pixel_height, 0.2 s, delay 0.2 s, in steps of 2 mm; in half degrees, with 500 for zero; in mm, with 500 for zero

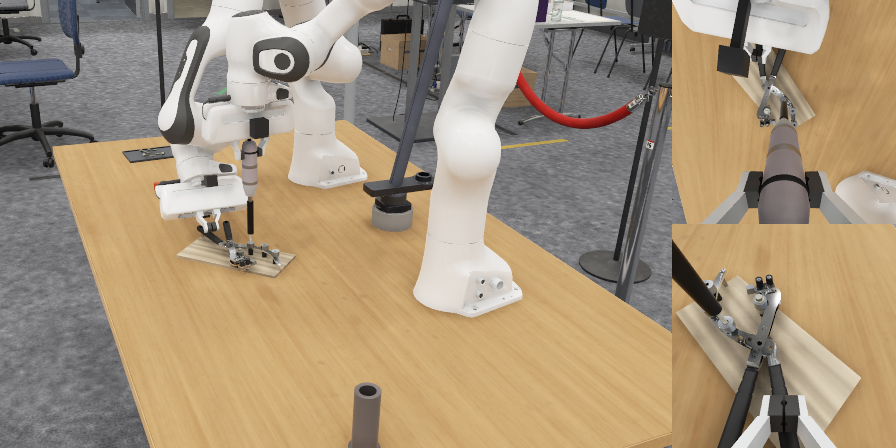R -254 712 1568, 31 66 -68, -91 0 -41, 2. L -161 518 1519, 0 100 0, 83 0 56, 32. Camera 1522, 1 41 91, 100 -4 0

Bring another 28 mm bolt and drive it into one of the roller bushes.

R210225405500500500504 L249153500500500500468
